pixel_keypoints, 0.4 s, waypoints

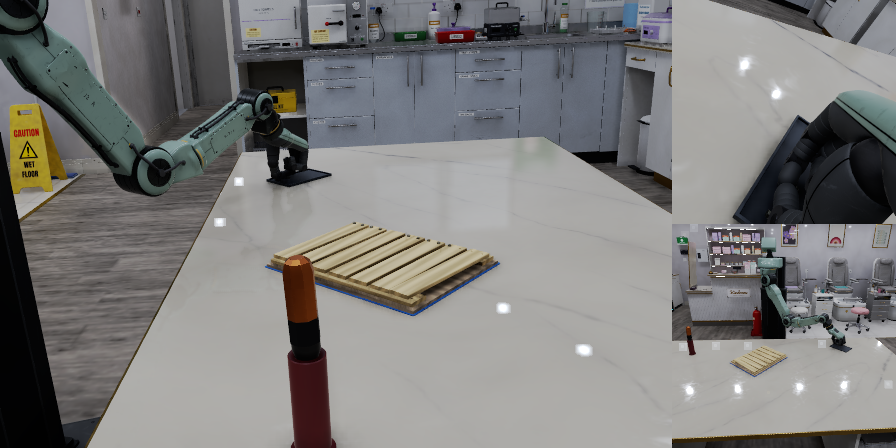R -136 -119 1778, -4 90 43, 65 -30 70, 0, tips 22 49 128, 25 64 130, 8 53 84, -13 49 75. Base. Camera 445, -5 -95 -32

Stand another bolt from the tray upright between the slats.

R449363498t500502499i500498499m500500496r500500497 B500500500
